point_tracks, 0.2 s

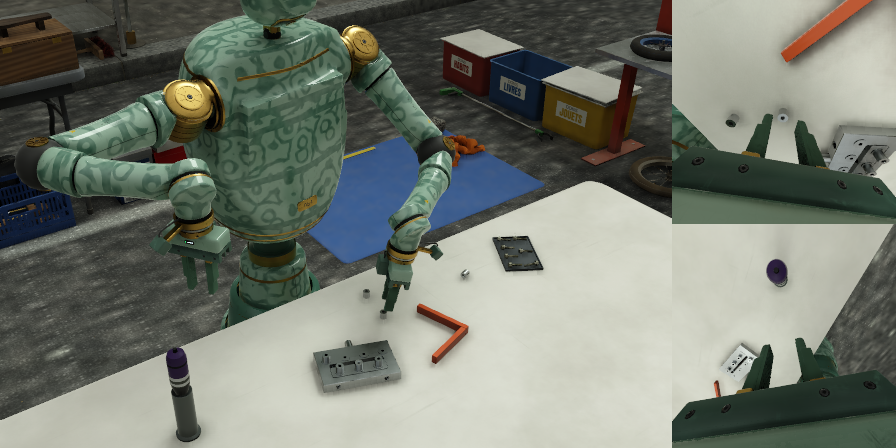R -244 110 1398, 1 85 53, -94 -18 30, 32. L 119 174 1740, -18 84 51, 5 53 -85, 32. Base. Camera 1132, -1 -84 -54
0: (194.4, 227.7, 1.334)
1: (214.2, 285.8, 1.390)
2: (189.1, 280.0, 1.406)
10: (399.1, 256.2, 1.678)
11: (388.5, 306.3, 1.718)
12: (386.0, 292.3, 1.762)
base: (0.000, 0.000, 0.000)

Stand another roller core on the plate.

0: (194.3, 227.7, 1.334)
1: (214.1, 285.8, 1.390)
2: (189.0, 280.0, 1.406)
10: (393.4, 254.9, 1.681)
11: (387.1, 305.9, 1.718)
12: (386.0, 292.5, 1.763)
